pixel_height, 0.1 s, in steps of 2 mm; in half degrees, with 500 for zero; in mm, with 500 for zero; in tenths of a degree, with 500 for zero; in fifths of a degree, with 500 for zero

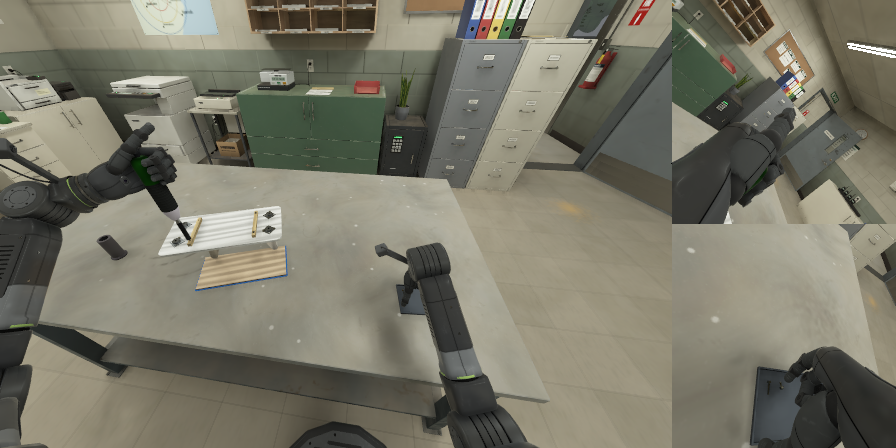R 205 573 361, -9 98 -18, 48 20 85, 47, tips 16 4 123, 15 89 124, 6 44 74, -10 40 66, -21 39 60. L -327 195 411, 100 -6 -8, -7 12 -99, 0, tips 65 -95 80, 21 -40 76, 5 -39 76, -11 -35 75, -29 -44 76. Base. Head 7 38. Camera 1377, 0 65 76, 100 0 0

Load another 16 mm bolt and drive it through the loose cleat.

R407291402500500500499t500500500m500500500r500500500l500500500 L171164589500500501501t499500500i500500496m500498495r500499496l500500498 B500500500
